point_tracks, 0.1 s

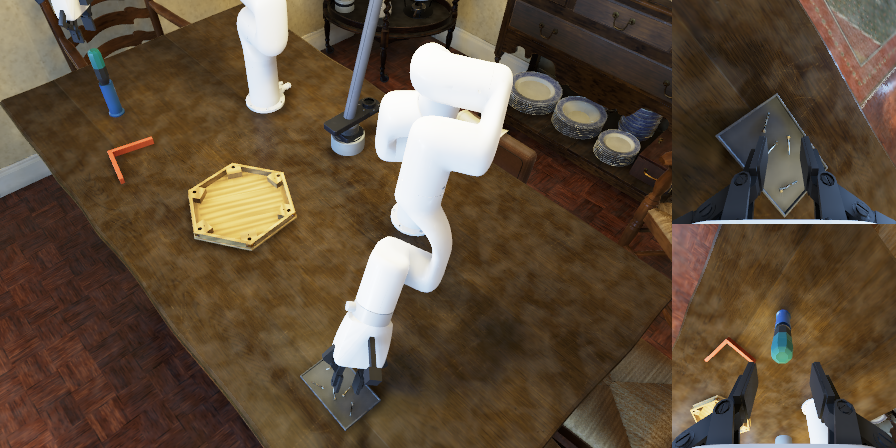R -701 -540 1489, -1 64 77, 20 -75 63, 56. L 25 309 1069, -27 90 33, -94 -18 -29, 35. Camera 1084, 0 -64 -77
0: (65.4, -14.6, 1.397)
1: (74.7, 35.2, 1.465)
2: (88.5, 20.9, 1.513)
10: (365.2, 328.1, 1.029)
11: (334.4, 377.3, 1.061)
12: (360.4, 379.9, 1.077)

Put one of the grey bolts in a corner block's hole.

0: (65.3, -14.5, 1.397)
1: (74.7, 35.3, 1.465)
2: (88.4, 20.9, 1.513)
10: (366.2, 325.5, 1.044)
11: (336.8, 378.2, 1.061)
12: (361.4, 382.5, 1.072)
